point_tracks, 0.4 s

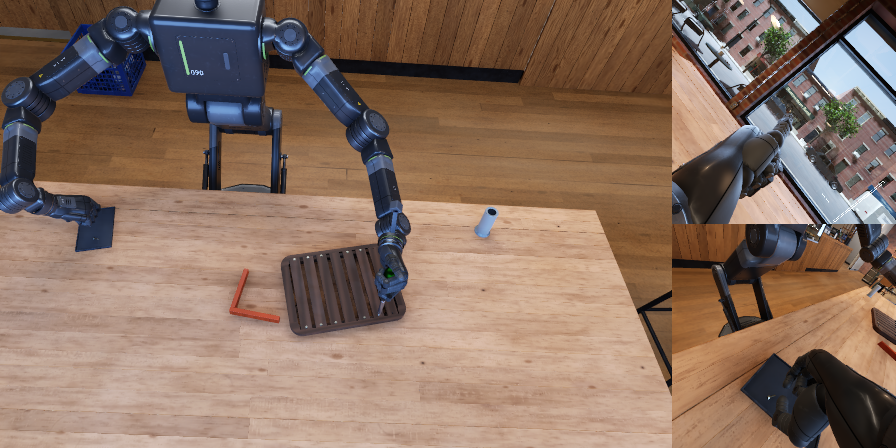R -724 -17 1329, -21 46 86, 90 -25 35, 3, tips 18 33 106, 18 60 108, 6 43 74, -10 40 66, -21 39 59. L 76 144 1024, -73 47 -50, -69 -52 51, 0, tips 65 -95 79, 22 -33 65, 5 -30 63, -11 -27 57, -27 -39 72. Base. Camera 1881, 6 -61 -79
0: (71.1, 195.9, 1.226)
1: (78.4, 218.1, 1.325)
2: (87.3, 216.2, 1.333)
3: (0.018, 0.033, 0.106)
4: (0.018, 0.060, 0.108)
5: (0.006, 0.043, 0.074)
6: (-0.010, 0.040, 0.066)
7: (-0.021, 0.039, 0.059)
10: (404.8, 260.5, 1.084)
11: (366.3, 285.5, 1.029)
12: (372.8, 290.8, 1.019)
13: (0.065, -0.095, 0.079)
14: (0.022, -0.033, 0.065)
15: (0.005, -0.030, 0.063)
16: (-0.011, -0.027, 0.057)
17: (-0.027, -0.039, 0.072)
base: (0.000, 0.000, 0.000)

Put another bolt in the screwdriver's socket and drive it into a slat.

0: (71.0, 195.8, 1.226)
1: (78.3, 218.1, 1.325)
2: (87.3, 216.1, 1.333)
3: (0.018, 0.034, 0.107)
6: (-0.010, 0.040, 0.065)
7: (-0.021, 0.039, 0.060)
10: (404.2, 261.3, 1.086)
11: (365.5, 286.5, 1.031)
12: (372.1, 291.8, 1.021)
13: (0.064, -0.095, 0.079)
14: (0.022, -0.036, 0.061)
15: (0.005, -0.034, 0.057)
16: (-0.011, -0.030, 0.054)
17: (-0.028, -0.039, 0.070)
